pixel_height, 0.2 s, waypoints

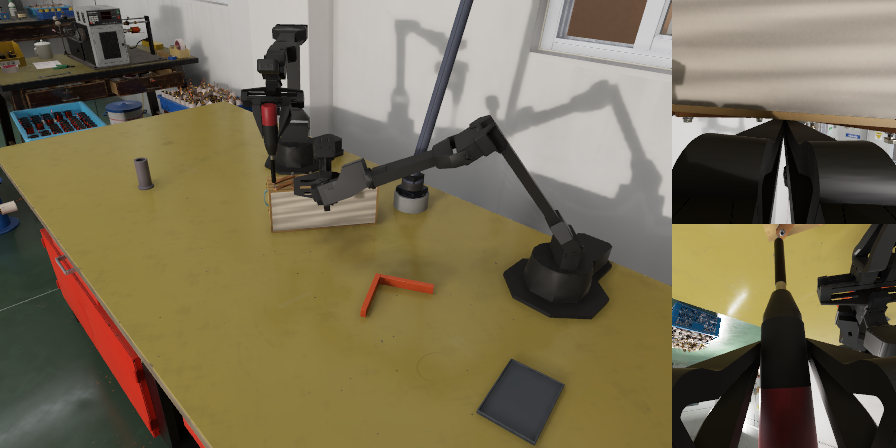R -152 388 1095, -2 67 -74, 100 0 -3, 36. L -27 529 1126, -7 31 95, -100 1 -7, 0. Camera 664, 0 50 86, 100 -1 0

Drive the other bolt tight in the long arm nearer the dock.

R270133271499500500490 L323181135498500499500
